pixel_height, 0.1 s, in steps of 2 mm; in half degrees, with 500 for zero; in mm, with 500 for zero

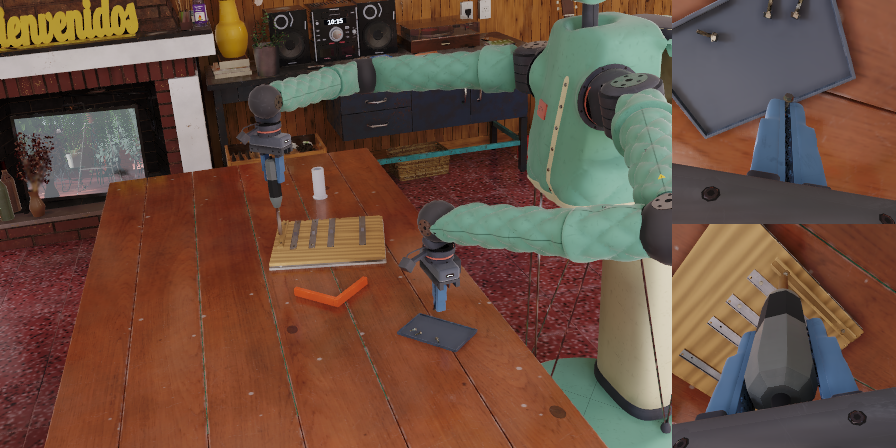R -222 678 1946, 0 100 0, -83 0 56, 34. L 162 845 1485, -1 100 7, -29 -7 96, 2. Camera 1659, -3 39 92, 100 8 0

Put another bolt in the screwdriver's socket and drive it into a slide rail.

R277173496500500500466 L437294415521528507498
